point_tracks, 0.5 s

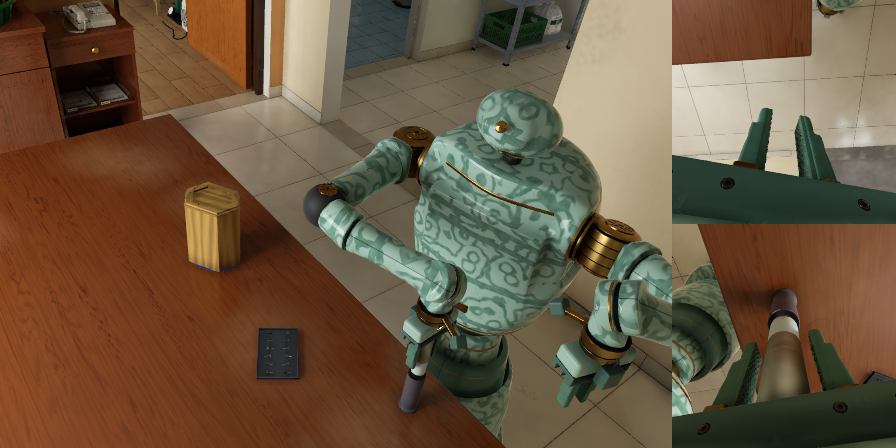R 176 271 1244, -9 78 62, -77 34 -54, 48. L 386 279 981, -9 78 62, 94 -15 32, 24. Base. Camera 1133, 9 -78 -62
0: (431.4, 314.6, 1.170)
1: (431.4, 347.1, 1.262)
2: (408.7, 362.0, 1.226)
10: (598.9, 346.7, 0.907)
11: (582.9, 391.5, 0.988)
12: (561.0, 398.0, 0.974)
base: (0.000, 0.000, 0.000)

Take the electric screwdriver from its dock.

0: (431.7, 314.6, 1.170)
1: (423.9, 352.3, 1.249)
2: (417.2, 356.8, 1.238)
10: (598.9, 346.7, 0.907)
11: (582.9, 391.6, 0.988)
12: (561.1, 398.0, 0.974)
